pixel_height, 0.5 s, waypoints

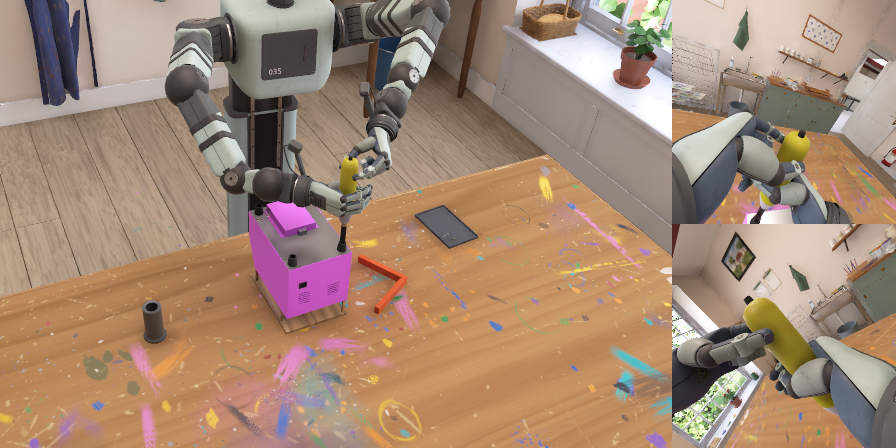R 125 887 1206, 93 -4 35, 35 -1 -94, 0, tips 12 47 97, 17 37 103, 4 32 100, -10 36 100. L 85 832 1192, -77 34 -55, -58 0 81, 16, tips 13 -20 104, 13 -59 105, 5 -38 53, -8 -36 46. Base. Camera 1218, 4 63 78, 100 -7 0

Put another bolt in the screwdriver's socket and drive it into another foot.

R367189331501501499501t506515491i498485492m500499499r500498500 L350169387499500501503t500502499i500497500m500500500r500500500 B500499500
